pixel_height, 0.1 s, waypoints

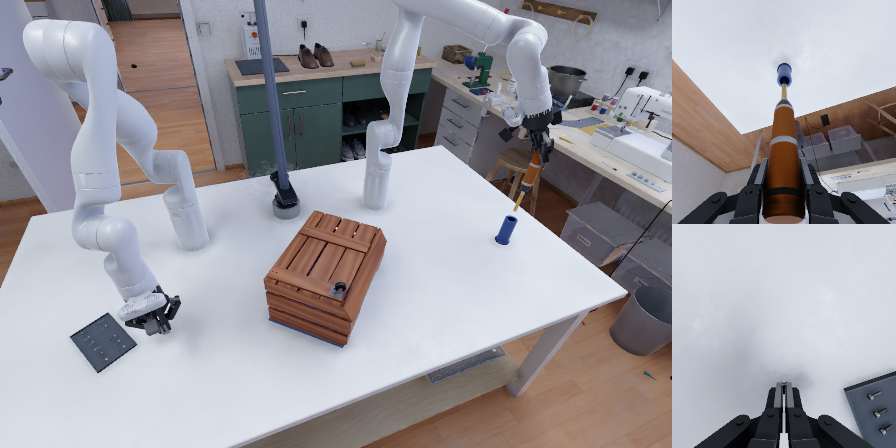R -411 765 505, 6 100 1, -87 5 -49, 2. L 592 469 888, 47 88 -1, 2 0 100, 31. Camera 807, 2 64 77, 100 -3 0

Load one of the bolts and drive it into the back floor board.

R172317069505474475499 L541151339500501501470
